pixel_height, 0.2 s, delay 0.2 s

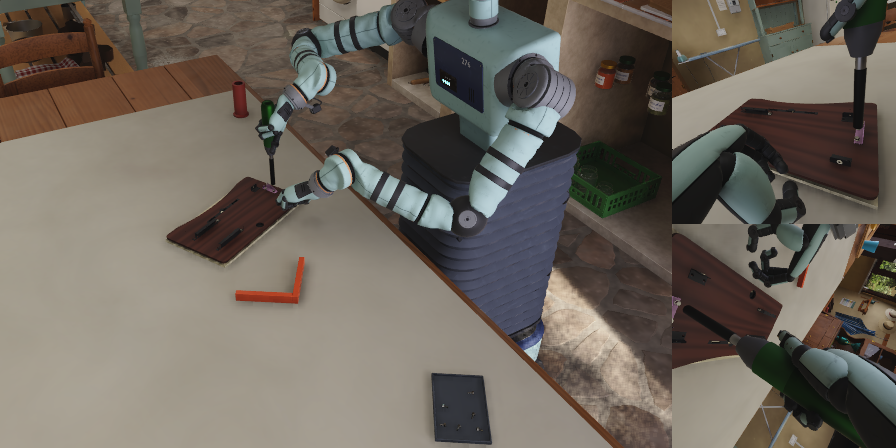R -197 819 1483, -85 49 19, -11 18 -98, 0, tips 57 79 66, 17 29 71, 4 21 57. L -101 962 1381, -14 86 49, 96 -1 29, 4, tips 15 -27 90, 15 -51 92, 6 -36 62. Base. Camera 1003, 0 59 80, 100 0 0

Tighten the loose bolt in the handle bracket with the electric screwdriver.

R253135173500500500500t497500502i500498493m500504494 L292204041500500500499t500500500i500500500m500500500
